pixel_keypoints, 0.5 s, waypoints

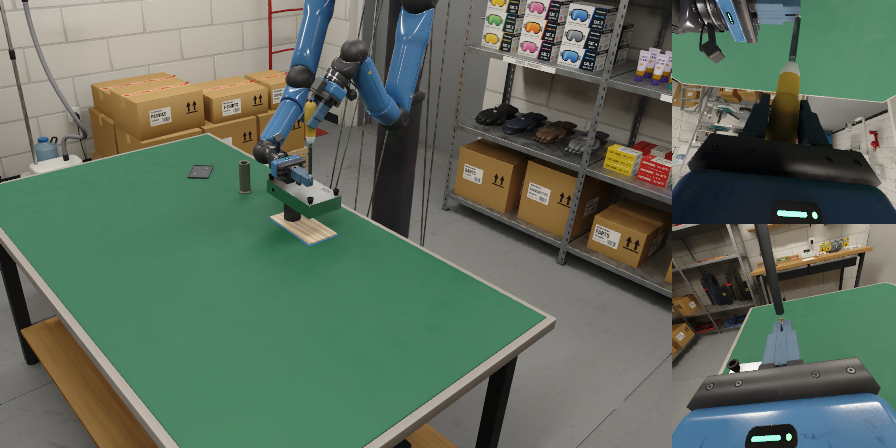R -82 -127 1796, 64 45 -63, -76 28 -58, 2. L -76 -285 1698, -56 82 11, 50 44 -74, 39. Base. Camera 965, 3 -88 -48

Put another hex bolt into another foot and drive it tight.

R447410500473434499469434502 L496294502474350510470346493 B500501500
